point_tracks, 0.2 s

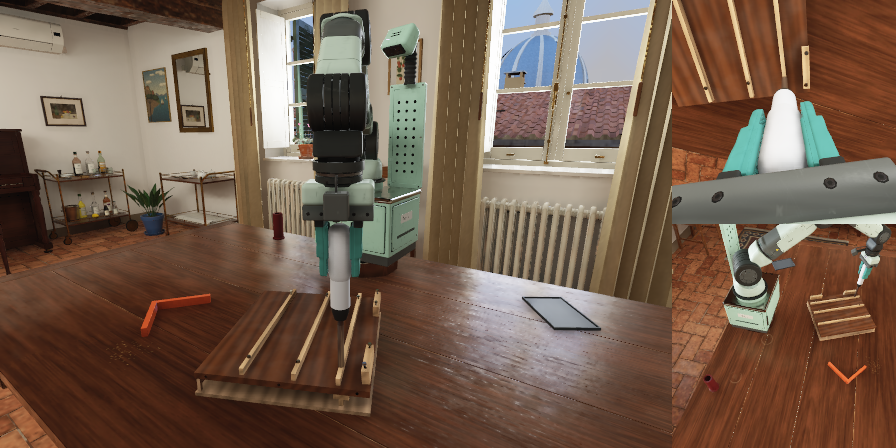R 6 60 524, 2 96 27, 99 1 -10, 34. Camera 406, -1 -97 -24
0: (337.9, 182.2, 0.491)
1: (320.5, 264.1, 0.527)
2: (357.7, 265.0, 0.521)

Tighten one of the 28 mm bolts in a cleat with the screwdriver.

0: (337.9, 185.0, 0.493)
1: (332.2, 266.9, 0.526)
2: (346.0, 267.2, 0.524)
